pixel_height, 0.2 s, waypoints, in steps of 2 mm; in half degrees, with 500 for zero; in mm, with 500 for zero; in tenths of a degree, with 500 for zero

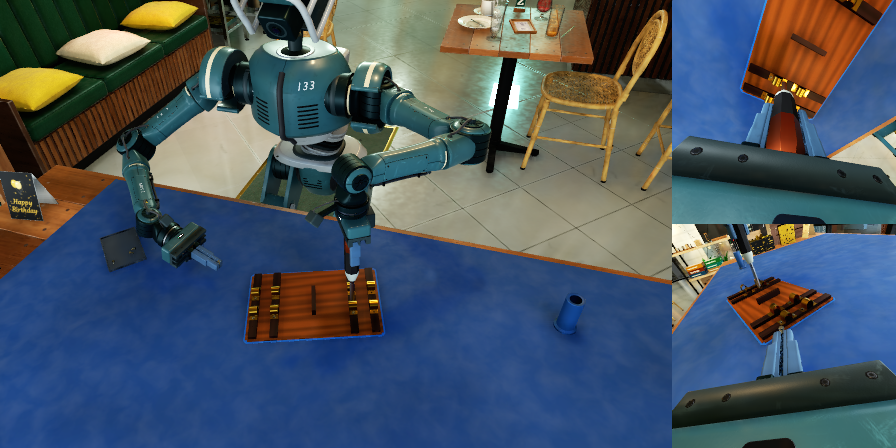R -318 841 859, 85 27 -46, -47 0 -88, 2. L 12 736 771, 0 100 0, -25 0 97, 31. Base. Camera 1663, -2 64 76, 100 3 0

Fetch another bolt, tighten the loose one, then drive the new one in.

R215263411501500500498 L351254462500500500469 B500500500
